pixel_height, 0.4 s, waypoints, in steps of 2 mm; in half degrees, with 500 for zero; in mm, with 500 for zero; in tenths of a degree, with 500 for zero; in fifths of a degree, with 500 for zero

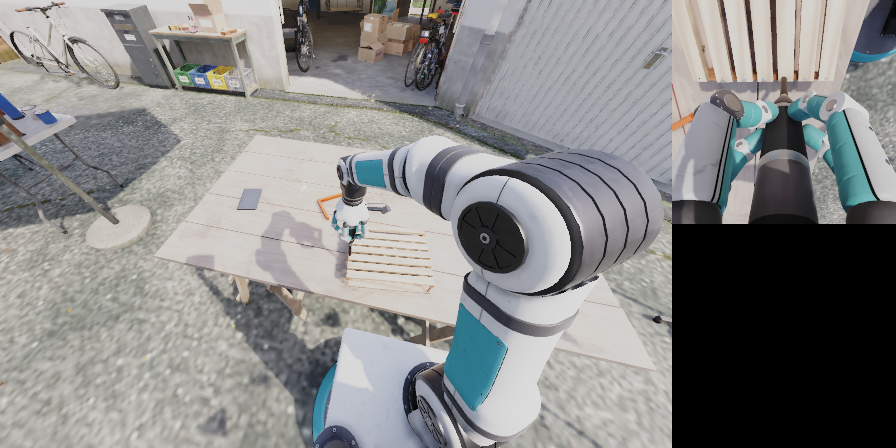R 49 597 444, 2 100 -2, -87 0 -50, 29, tips 0 -22 145, 20 -8 145, 15 16 144, -11 20 144, -22 -4 145. Base. Head 13 51. Camera 1577, 0 78 63, 100 0 0

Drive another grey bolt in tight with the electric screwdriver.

R350229491500500500485t503527482i466518471m478468470r522469471l535505475 B500500500
